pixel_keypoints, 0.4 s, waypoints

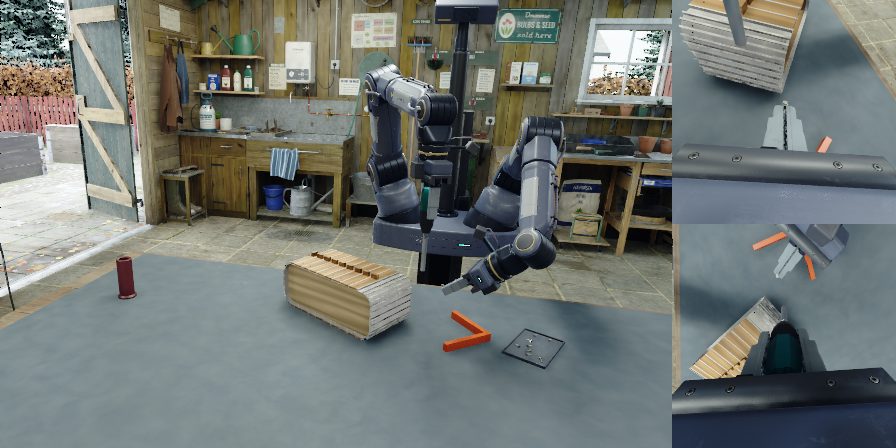R 209 -28 1064, -2 96 28, 18 28 -94, 31. L 269 156 1128, -68 45 57, 54 -22 81, 2. Base. Camera 567, 3 -96 -28

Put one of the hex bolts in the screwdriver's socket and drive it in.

R595400500589478486592481514 L647570539596585494597589497
